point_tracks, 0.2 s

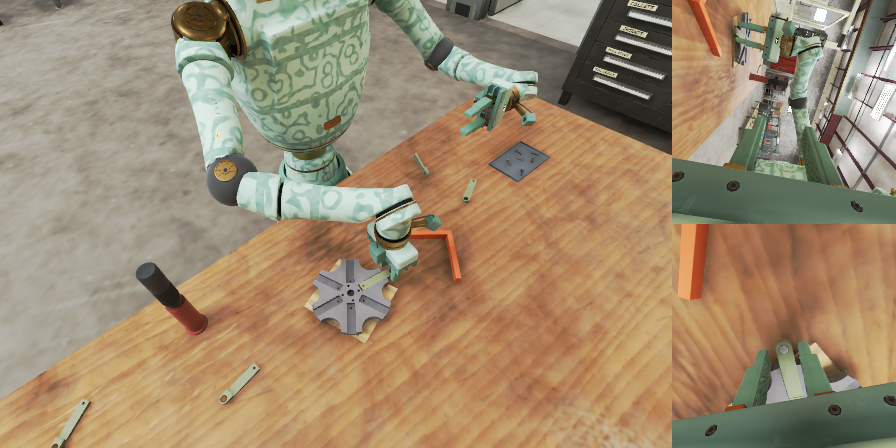R 120 99 770, 9 61 79, 49 66 -56, 31. L 314 -241 823, -77 54 -34, -7 -61 -79, 40. Base. Camera 712, -7 -61 -79
0: (391.1, 236.6, 0.675)
1: (382.4, 259.3, 0.785)
2: (395.8, 276.3, 0.756)
10: (498.2, 100.2, 0.864)
11: (470.3, 110.2, 0.799)
12: (464.5, 131.5, 0.846)
base: (0.000, 0.000, 0.000)

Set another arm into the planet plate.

0: (386.4, 229.1, 0.657)
1: (378.2, 253.5, 0.767)
2: (391.6, 270.5, 0.738)
10: (498.2, 100.2, 0.864)
11: (470.3, 110.2, 0.799)
12: (464.5, 131.4, 0.846)
